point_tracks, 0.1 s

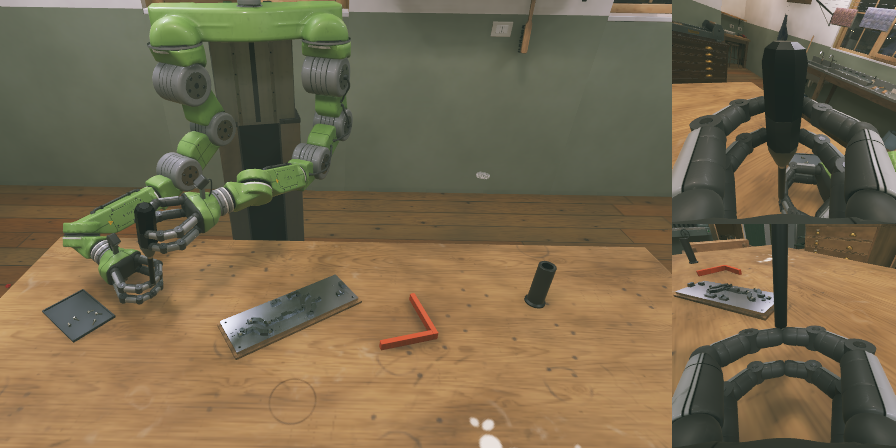R -413 152 949, 82 50 -28, -53 46 -72, 0, tips 18 -6 130, 18 5 130, -18 6 131, -18 -6 131. L -375 17 836, -74 40 -54, -66 -60 45, 27, tips 19 21 146, 18 -22 146, -18 -22 146, -18 21 145. Base. Camera 717, 1 -84 -55
0: (117.5, 262.2, 0.983)
1: (156.7, 287.6, 0.956)
2: (149.3, 292.7, 0.942)
3: (0.018, -0.006, 0.130)
4: (0.018, 0.005, 0.130)
5: (-0.018, 0.006, 0.131)
6: (-0.018, -0.006, 0.131)
10: (202.1, 208.4, 0.901)
11: (142.1, 224.3, 0.846)
12: (152.8, 238.6, 0.825)
13: (0.019, 0.021, 0.146)
14: (0.018, -0.022, 0.146)
15: (-0.018, -0.022, 0.146)
16: (-0.018, 0.021, 0.145)
base: (0.000, 0.000, 0.000)

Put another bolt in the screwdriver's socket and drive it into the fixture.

0: (117.4, 262.0, 0.982)
1: (156.6, 287.5, 0.955)
2: (149.2, 292.5, 0.941)
3: (0.018, -0.004, 0.129)
4: (0.018, 0.000, 0.127)
5: (-0.018, 0.001, 0.128)
6: (-0.018, -0.001, 0.128)
10: (202.2, 209.8, 0.904)
11: (144.0, 228.1, 0.846)
12: (151.4, 238.0, 0.832)
13: (0.019, -0.008, 0.132)
14: (0.018, 0.022, 0.120)
15: (-0.018, 0.021, 0.121)
16: (-0.017, -0.020, 0.121)
